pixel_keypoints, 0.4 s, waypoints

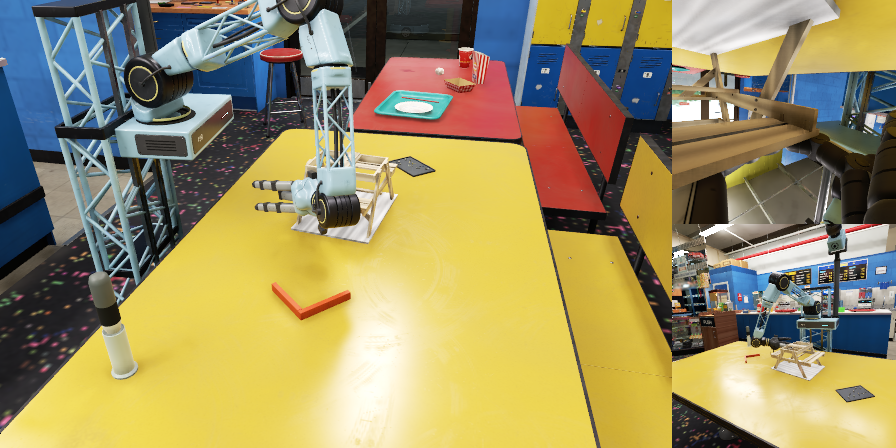R -104 -105 1421, -39 -26 88, -91 25 -33, 0, tips 0 -13 158, 30 117 164, 0 10 160, -30 111 167. Base. Camera 729, -1 -87 -49

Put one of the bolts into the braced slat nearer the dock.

R477456501t500502499i500500499m500497499r500500500 B500500500
